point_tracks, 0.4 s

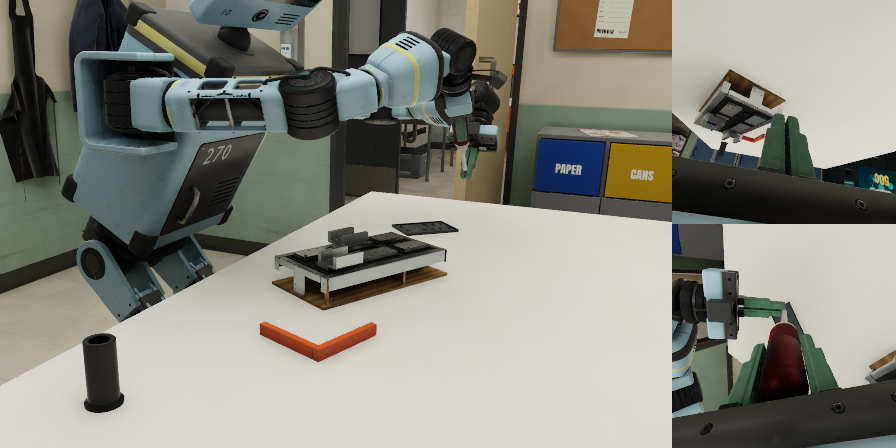R 265 -204 1320, 24 57 78, 3 80 -59, 34. L 305 -120 1450, -26 90 -36, 92 12 -38, 2. Base. Camera 422, 2 -97 -25
0: (454.3, 85.5, 1.226)
1: (457.5, 118.7, 1.336)
2: (461.1, 136.6, 1.304)
10: (474.4, 128.6, 1.493)
11: (469.9, 172.1, 1.446)
12: (460.6, 171.3, 1.454)
base: (0.000, 0.000, 0.000)

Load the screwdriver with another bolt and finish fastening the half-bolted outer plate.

0: (454.2, 87.2, 1.228)
1: (458.7, 125.5, 1.328)
2: (460.1, 132.3, 1.316)
10: (474.4, 128.0, 1.493)
11: (469.5, 171.6, 1.446)
12: (461.0, 170.9, 1.454)
